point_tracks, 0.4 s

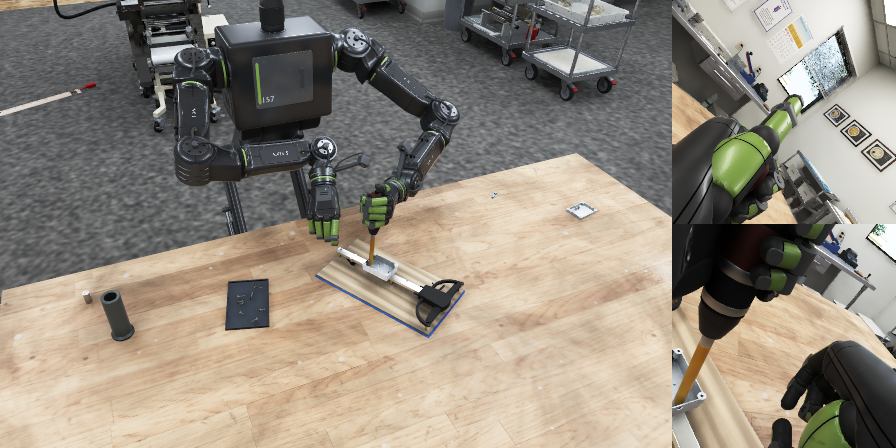R -2 46 1253, 11 92 37, -2 37 -93, 1, tips 17 35 107, 18 59 108, 6 43 74, -10 40 66, -21 39 60. L 31 -46 1151, -92 11 -37, -38 -45 81, 0, tips 68 -94 80, 22 -37 73, 5 -31 66, -11 -30 65, -29 -43 74. Base. Camera 907, 1 -79 -62
0: (328.4, 194.6, 1.209)
1: (334.1, 240.8, 1.263)
2: (333.9, 244.5, 1.243)
3: (0.017, 0.035, 0.107)
4: (0.018, 0.059, 0.108)
5: (0.006, 0.043, 0.074)
6: (-0.010, 0.040, 0.066)
7: (-0.021, 0.039, 0.060)
10: (398.2, 196.2, 1.195)
11: (347.6, 199.7, 1.159)
12: (351.3, 203.5, 1.143)
13: (0.068, -0.094, 0.080)
14: (0.022, -0.037, 0.073)
15: (0.005, -0.031, 0.066)
16: (-0.011, -0.030, 0.065)
17: (-0.029, -0.043, 0.074)
base: (0.000, 0.000, 0.000)

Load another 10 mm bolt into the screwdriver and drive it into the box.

0: (328.4, 194.5, 1.209)
1: (334.1, 240.8, 1.263)
2: (333.9, 244.4, 1.243)
5: (0.006, 0.044, 0.074)
6: (-0.010, 0.040, 0.065)
10: (398.1, 196.8, 1.197)
11: (347.5, 200.5, 1.161)
12: (351.1, 204.3, 1.145)
13: (0.065, -0.096, 0.080)
14: (0.021, -0.038, 0.070)
15: (0.005, -0.034, 0.062)
16: (-0.011, -0.032, 0.062)
17: (-0.029, -0.043, 0.073)
base: (0.000, 0.000, 0.001)
